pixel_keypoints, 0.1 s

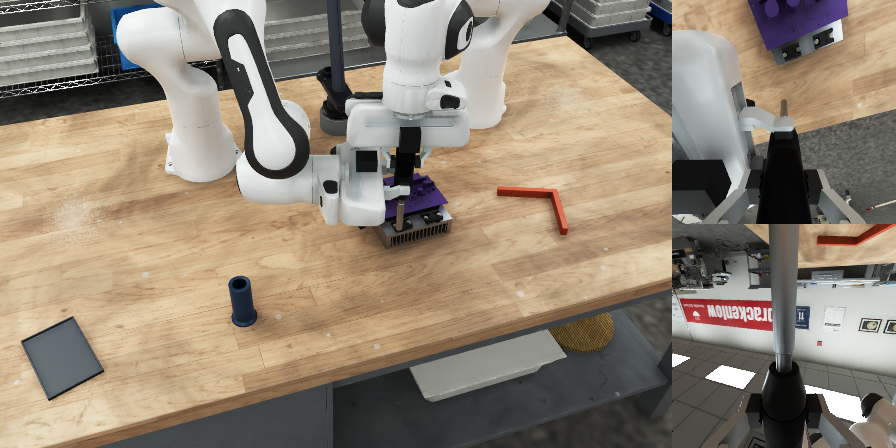R 115 -77 1096, 100 0 0, 0 -68 73, 33. L 118 -108 1066, 0 80 60, 100 0 -1, 33. Camera 917, 0 -74 -68

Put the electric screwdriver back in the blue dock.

R496433500564439511564428489 L573307500589404500546404500
